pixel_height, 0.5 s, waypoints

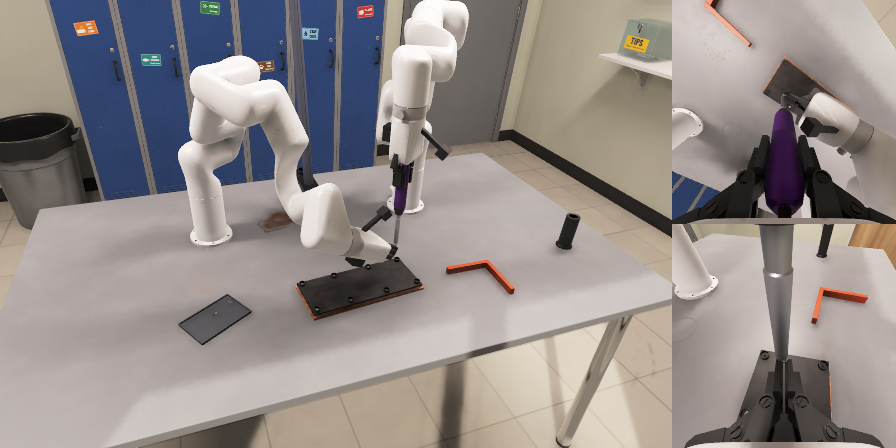R 152 715 1004, 71 50 49, 57 0 -82, 2. L 172 503 1021, 0 100 -1, -53 0 -85, 30. Camera 816, 1 54 84, 100 -2 0

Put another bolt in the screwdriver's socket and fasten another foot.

R387247105500499500498 L402174313500500500470
